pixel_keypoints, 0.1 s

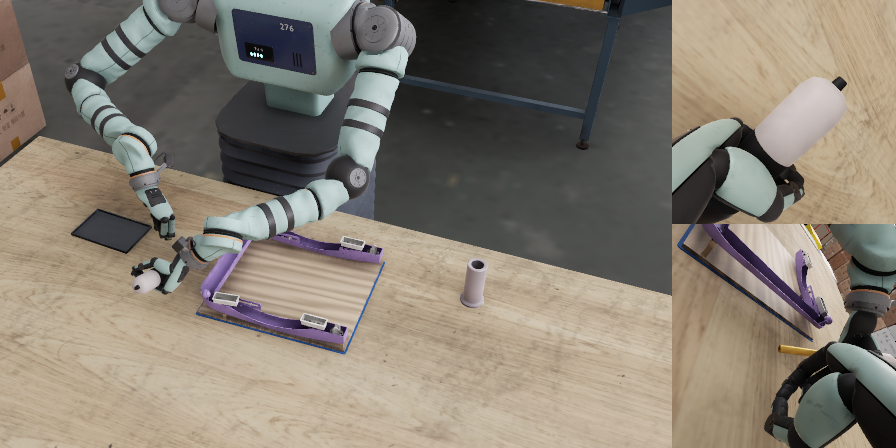R -370 30 1674, -9 83 55, 59 49 -65, 0, tips 15 34 90, 16 43 92, 6 37 53. L -390 97 1528, -97 -11 23, 4 -95 -30, 0, tips 13 -31 102, 17 -37 103, 4 -35 101. Base. Camera 1132, 1 -77 -64

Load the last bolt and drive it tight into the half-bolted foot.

R334450501332520498337526499t502512493i502489493m500500500 L358583500301565500302580500t504482493i497522486m500500500
